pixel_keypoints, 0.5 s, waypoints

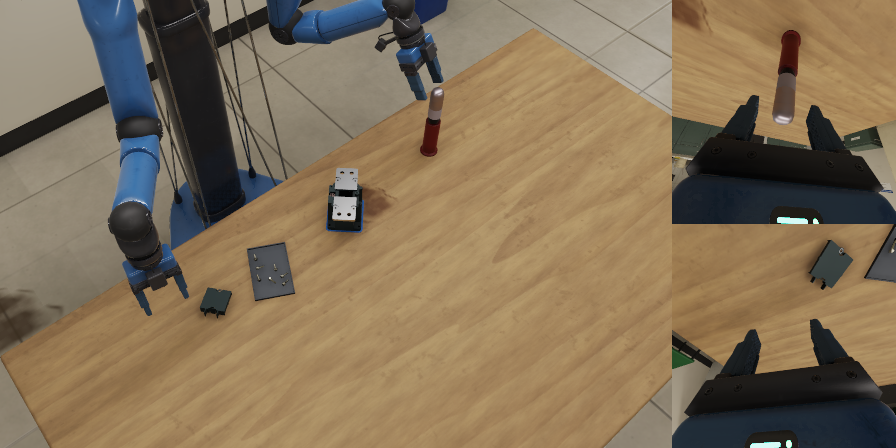R -355 156 1368, 11 72 69, 87 -40 28, 70. L 233 -344 1644, 39 74 55, 59 -66 47, 68. Base. Camera 1359, -1 -58 -81

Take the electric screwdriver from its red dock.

R312552500 L578235505600286504584313506
